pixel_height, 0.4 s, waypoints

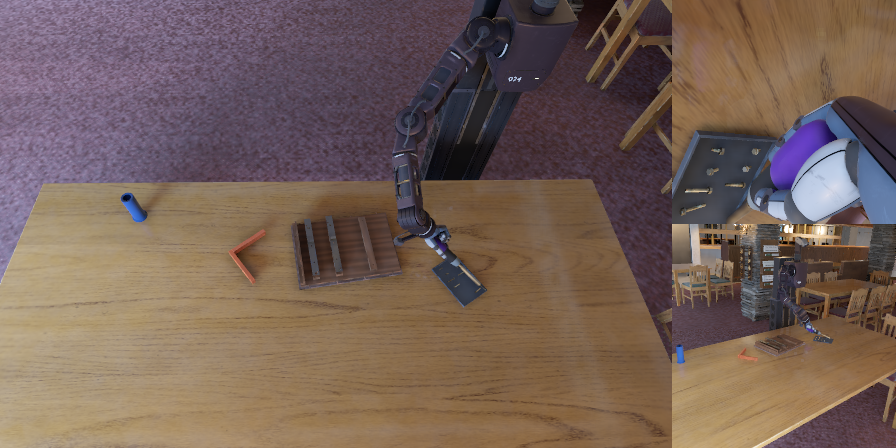R 348 1116 587, 60 54 -59, 28 54 79, 22, tips 14 23 104, 19 55 104, 6 58 104, -8 36 47, -18 35 43. Base. Camera 1180, 1 85 52, 100 -2 0

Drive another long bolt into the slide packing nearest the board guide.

R444253064499499500485t499514496i499495498m499492498r500499500l500500500 B500500500
